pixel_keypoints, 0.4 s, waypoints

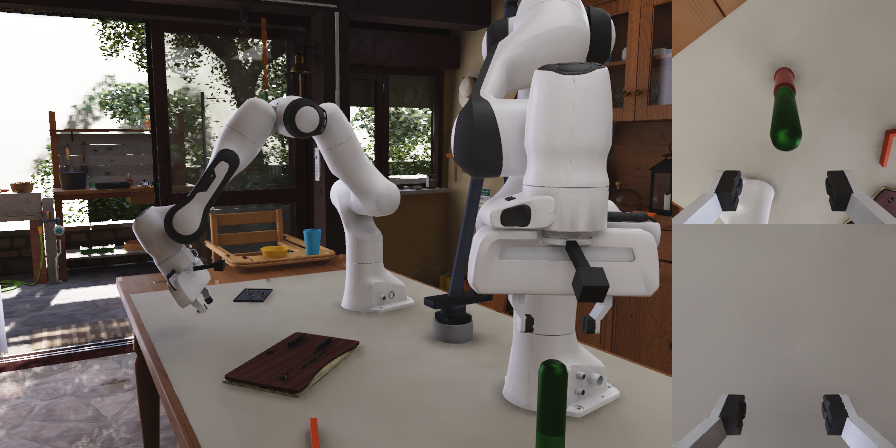R -346 210 1522, 54 82 17, -3 22 -98, 53. L 252 111 653, 0 99 14, -100 -1 8, 58. Camera 487, -1 -99 -14

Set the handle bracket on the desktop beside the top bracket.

R318562586352599583347609587 L724488500
